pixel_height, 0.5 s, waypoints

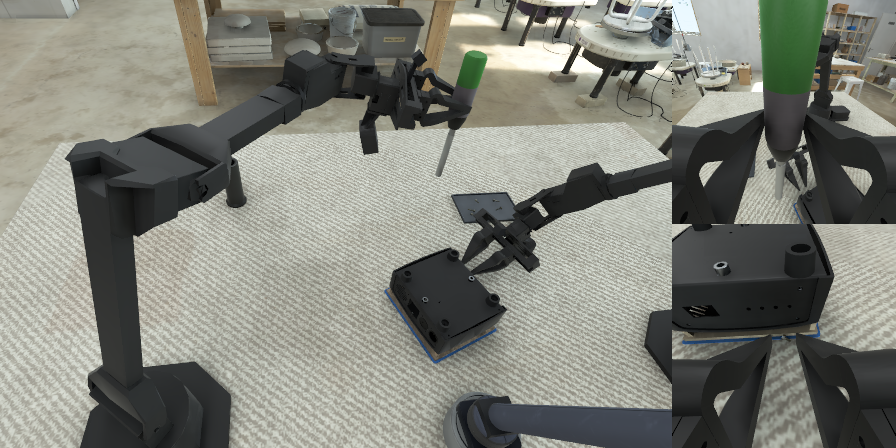R 296 596 452, -73 57 -38, -46 0 89, 22. L 204 285 528, 98 17 -4, -4 -1 -100, 32. Camera 625, 3 73 68, 100 -5 0

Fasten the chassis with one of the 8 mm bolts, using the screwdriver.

R463270021500500500497 L459104340500500500496
